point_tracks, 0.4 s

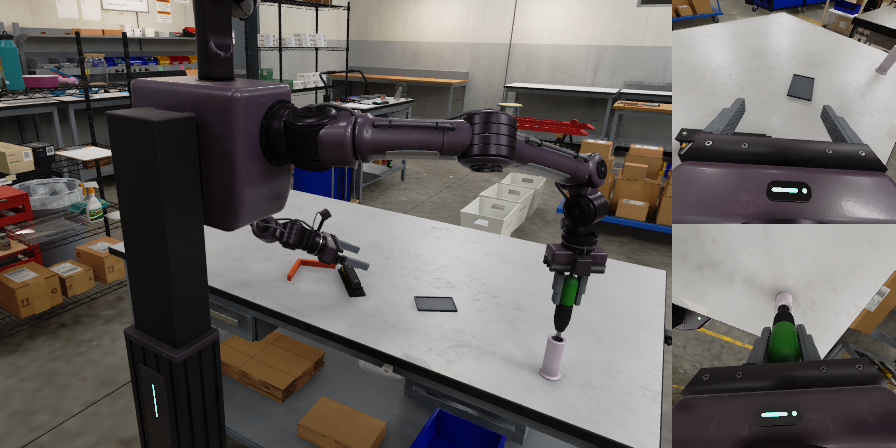R 503 162 1069, -2 93 36, 100 4 -4, 34. L 68 96 1402, 90 31 31, 19 35 -92, 105. Base. Camera 719, 2 -94 -35
0: (576.1, 247.0, 1.026)
1: (552.9, 296.8, 1.070)
2: (577.9, 297.9, 1.068)
10: (320.6, 243.9, 1.365)
11: (364.0, 265.9, 1.345)
12: (353.7, 247.8, 1.459)
base: (0.000, 0.000, 0.000)

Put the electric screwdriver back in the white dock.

0: (574.4, 253.2, 1.031)
1: (555.2, 302.6, 1.075)
2: (572.7, 303.4, 1.073)
10: (320.5, 243.8, 1.365)
11: (363.9, 265.7, 1.345)
12: (353.6, 247.6, 1.459)
